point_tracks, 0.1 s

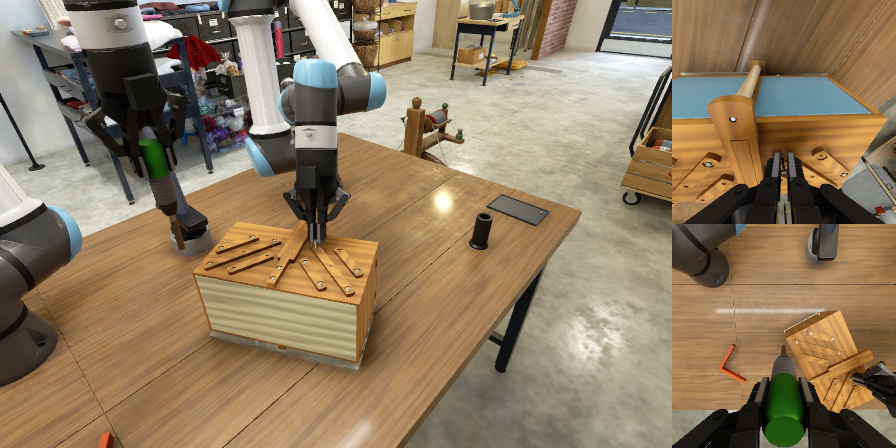R -261 -94 543, 3 82 56, 70 -42 58, 31. L -36 10 717, 0 98 18, 96 5 -27, 6. Camera 619, -3 -82 -57
0: (123.2, 69.1, 0.475)
1: (134.4, 163.5, 0.528)
2: (169.3, 151.9, 0.558)
10: (315.4, 164.2, 0.695)
11: (322.5, 228.9, 0.713)
12: (309.5, 228.2, 0.720)

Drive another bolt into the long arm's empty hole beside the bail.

0: (122.9, 68.4, 0.475)
1: (137.7, 161.8, 0.531)
2: (165.9, 152.4, 0.555)
10: (315.4, 164.7, 0.695)
11: (321.1, 229.3, 0.714)
12: (310.9, 228.7, 0.720)
